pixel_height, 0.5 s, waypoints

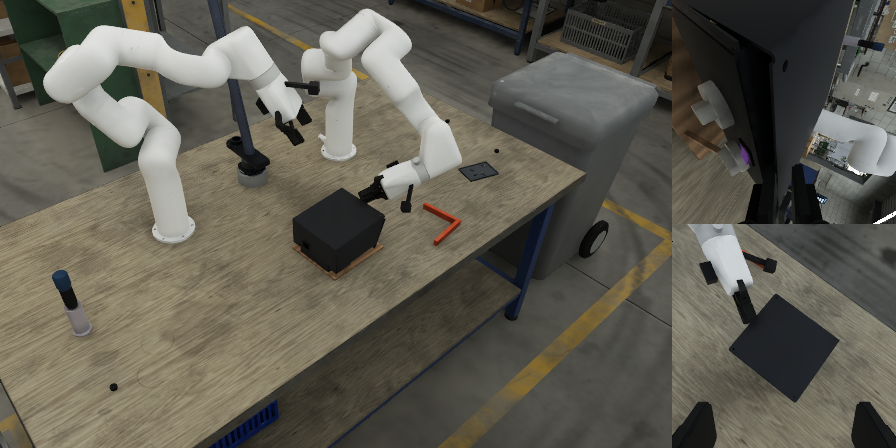R -79 784 1281, 52 85 -9, -16 0 -99, 89. L 106 1035 1337, -89 42 -19, -34 -88 -34, 11. Camera 1172, 1 65 76, 100 -1 0

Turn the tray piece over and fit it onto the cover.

R300128388500500500501 L369194136507500492499
